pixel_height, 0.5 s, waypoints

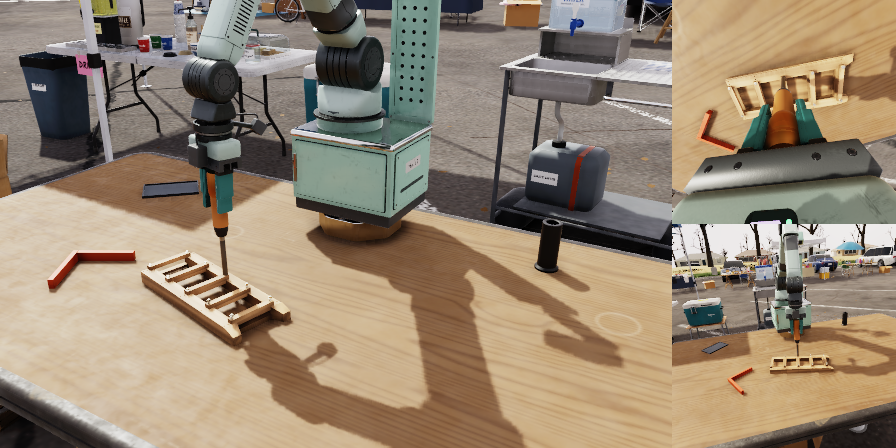R -218 432 1085, -2 100 -3, 70 0 -72, 34. Camera 616, 0 40 92, 100 0 0

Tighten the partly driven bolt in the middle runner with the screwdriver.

R217204180500501500466
